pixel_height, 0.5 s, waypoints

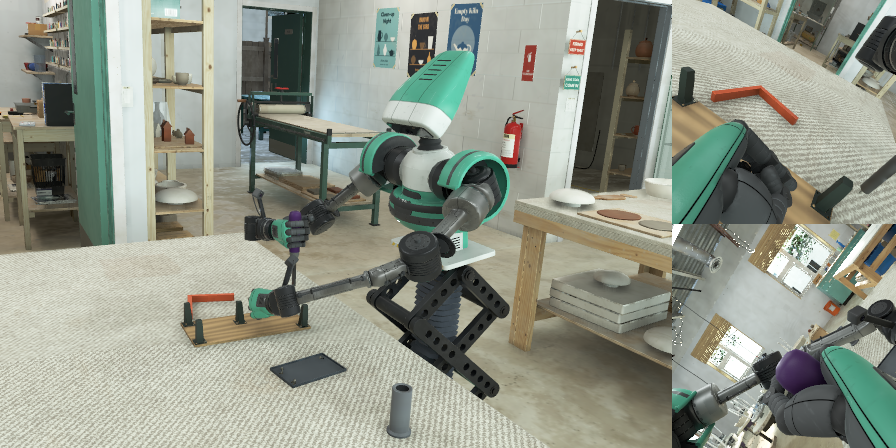R -27 426 1621, 99 -12 -2, -3 -9 -100, 0, tips 35 63 103, 20 35 71, 5 36 68, -9 33 63, -22 31 59. L -135 629 1554, 25 50 83, 96 -1 -29, 0, tips 21 -44 81, 17 -47 124, 6 -43 74, -10 -40 66, -22 -39 60. Base. Camera 686, 1 25 97, 100 -5 0

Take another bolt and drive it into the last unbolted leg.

R316240214500500501500t499502499i502510483m501509489r498512492l500510489 L273302056t500500500i500498501m500500500r500500500
